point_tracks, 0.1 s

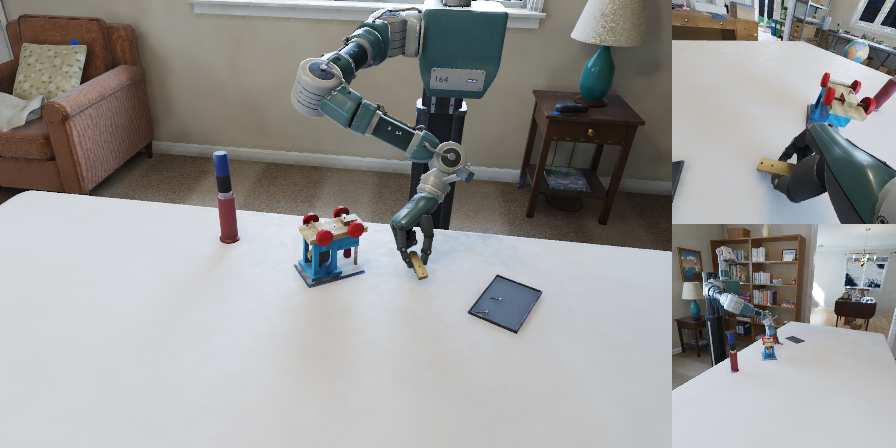R 167 76 1111, 13 98 14, -95 17 -28, 7, tips 16 31 124, 16 61 126, 6 45 63, -10 43 56, -22 42 51. Base. Camera 662, 1 -86 -51
0: (408.4, 202.6, 1.094)
1: (420.8, 258.1, 1.114)
2: (409.2, 260.5, 1.107)
3: (0.016, 0.031, 0.124)
4: (0.016, 0.061, 0.126)
5: (0.006, 0.045, 0.063)
6: (-0.010, 0.043, 0.056)
7: (-0.022, 0.042, 0.051)
base: (0.000, 0.000, 0.000)

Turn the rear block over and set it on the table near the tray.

0: (408.3, 202.9, 1.094)
1: (419.3, 258.7, 1.113)
2: (410.6, 260.5, 1.108)
3: (0.018, 0.042, 0.120)
4: (0.018, 0.050, 0.122)
5: (0.006, 0.044, 0.064)
6: (-0.010, 0.044, 0.056)
7: (-0.021, 0.041, 0.051)
